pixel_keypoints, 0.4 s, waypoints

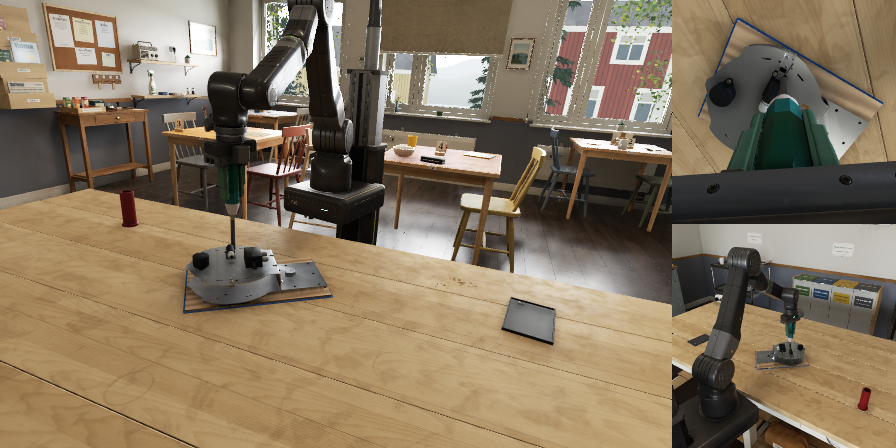R -239 -72 933, -7 93 36, 63 -24 74, 31. Base. Camera 1227, 5 -94 -34

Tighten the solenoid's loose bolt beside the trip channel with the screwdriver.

R395377503393456514400453490 B500501500
